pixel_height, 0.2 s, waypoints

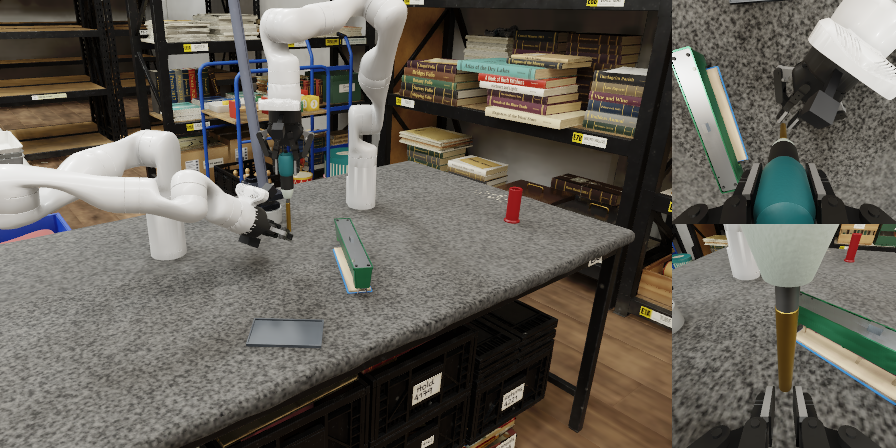R -128 527 1252, 53 54 66, 78 0 -62, 16. L -114 356 1267, 0 100 0, -100 0 10, 36. Camera 628, 0 37 93, 100 -1 0

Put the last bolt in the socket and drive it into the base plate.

R279232106500500500503 L285163274500500500491
